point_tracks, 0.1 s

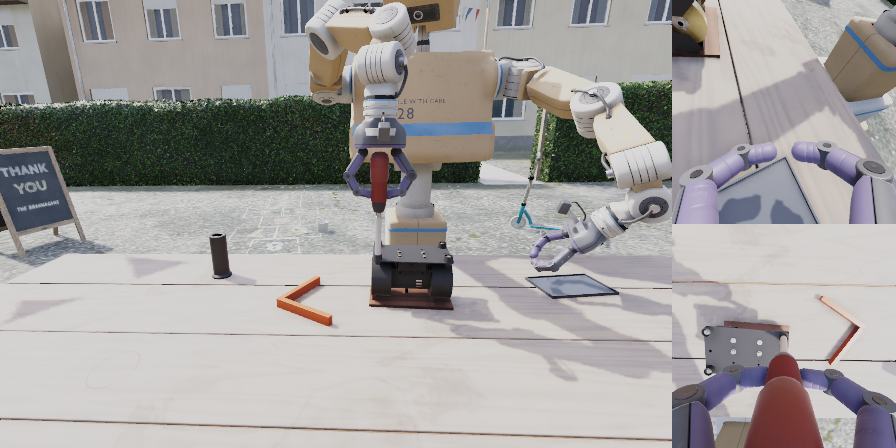R 80 -44 663, 1 97 24, -100 -1 8, 23, tips 0 -20 128, 0 19 128. L 436 82 795, -60 52 61, 34 -52 78, 12, tips 0 15 130, 0 -14 130. Base. Camera 366, -2 -96 -28
0: (379.0, 133.0, 0.633)
1: (389.2, 199.4, 0.661)
2: (366.1, 199.2, 0.664)
3: (0.000, -0.020, 0.128)
4: (0.000, 0.019, 0.128)
10: (584.6, 232.5, 0.723)
11: (528.9, 255.1, 0.808)
12: (530.2, 263.7, 0.783)
13: (0.000, 0.015, 0.130)
14: (0.000, -0.014, 0.130)
base: (0.000, 0.000, 0.000)

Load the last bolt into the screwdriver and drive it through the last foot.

0: (379.1, 137.7, 0.636)
1: (385.0, 203.4, 0.665)
2: (370.2, 203.3, 0.667)
3: (0.000, -0.006, 0.121)
4: (0.000, -0.002, 0.118)
10: (584.7, 232.5, 0.722)
11: (529.0, 255.1, 0.808)
12: (530.3, 263.7, 0.783)
